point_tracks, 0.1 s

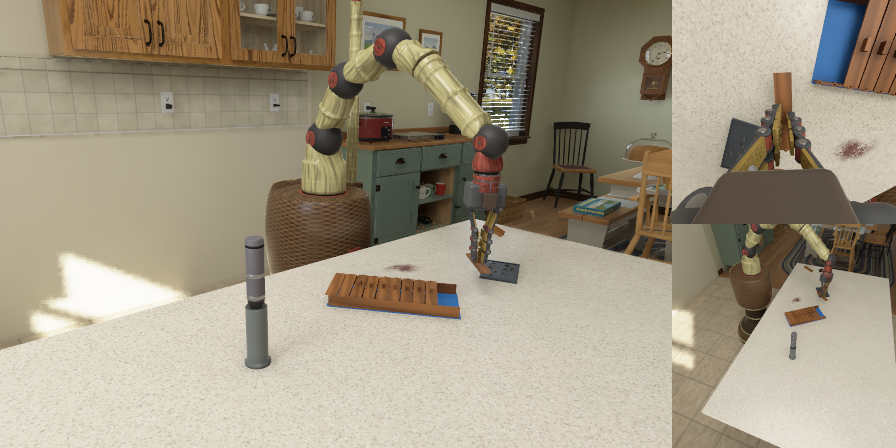R 359 74 1181, -2 96 27, -100 -2 0, 7. Base. Camera 474, 2 -96 -27
0: (482.6, 206.0, 1.149)
1: (483.1, 252.5, 1.181)
2: (472.5, 252.3, 1.181)
base: (0.000, 0.000, 0.000)

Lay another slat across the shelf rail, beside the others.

0: (470.3, 210.4, 1.110)
1: (470.8, 258.4, 1.142)
2: (460.6, 258.0, 1.144)
